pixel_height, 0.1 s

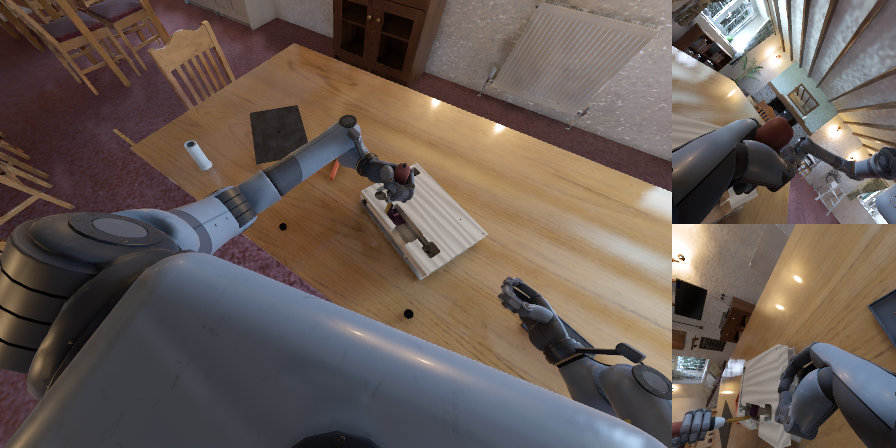R 378 527 122, -74 -1 67, 55 57 62, 0, tips 18 39 107, 24 50 109, 6 43 72, -13 41 64. L 153 436 286, 7 -2 -100, -100 3 -7, 0, tips 38 -59 105, 24 -37 71, 6 -35 70, -12 -32 65. Base. Head 21 62. Camera 648, 0 88 47, 100 0 0

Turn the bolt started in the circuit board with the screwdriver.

R500283121t500500500i500500500m500500499r500500500 L402202208499500500500t498495497i501493485m501490487r499489486
